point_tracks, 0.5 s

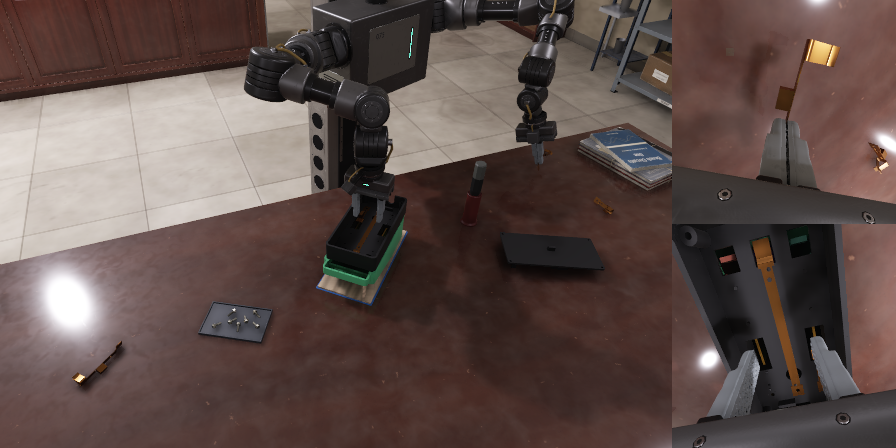R 80 -25 1249, 1 75 66, -92 -25 30, 50. L 642 -203 1591, 28 83 48, 81 6 -58, 0. Base. Camera 922, 0 -77 -64
0: (368.6, 173.2, 1.170)
1: (380.4, 216.2, 1.238)
2: (354.0, 209.3, 1.259)
10: (534.3, 123.7, 1.534)
11: (541.3, 158.7, 1.586)
12: (534.6, 158.8, 1.597)
base: (0.000, 0.000, 0.000)

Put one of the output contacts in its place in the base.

0: (383.1, 159.5, 1.176)
1: (394.1, 201.3, 1.248)
2: (370.8, 197.3, 1.264)
10: (533.3, 118.9, 1.511)
11: (536.7, 156.5, 1.559)
12: (529.7, 156.5, 1.568)
